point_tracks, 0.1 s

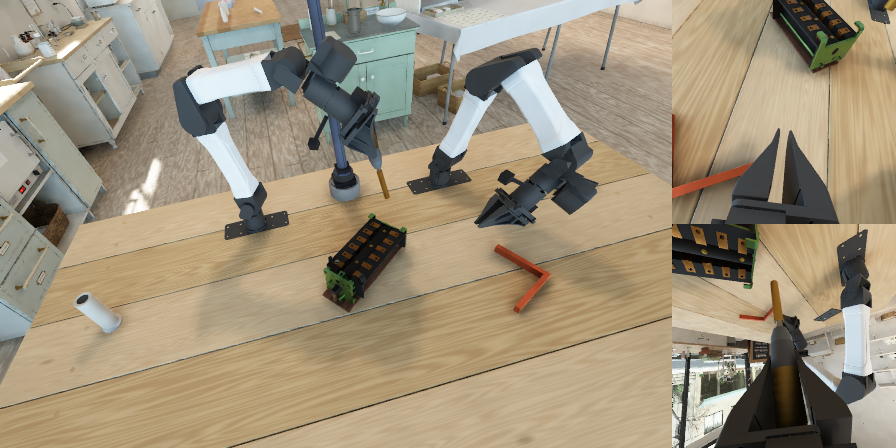R 84 -167 735, 83 48 29, 18 -71 68, 30. L 358 -4 799, -60 69 40, -25 -64 73, 12. Camera 682, -11 -70 -70
0: (327.8, 119.3, 0.700)
1: (370.6, 155.9, 0.718)
2: (372.8, 143.6, 0.752)
10: (519.7, 185.6, 0.751)
11: (475.8, 217.4, 0.811)
12: (483.1, 225.5, 0.788)

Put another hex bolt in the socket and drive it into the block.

0: (325.3, 115.7, 0.714)
1: (369.1, 148.5, 0.736)
2: (369.9, 138.0, 0.767)
10: (532.9, 182.3, 0.752)
11: (491.5, 217.3, 0.813)
12: (500.3, 225.2, 0.790)
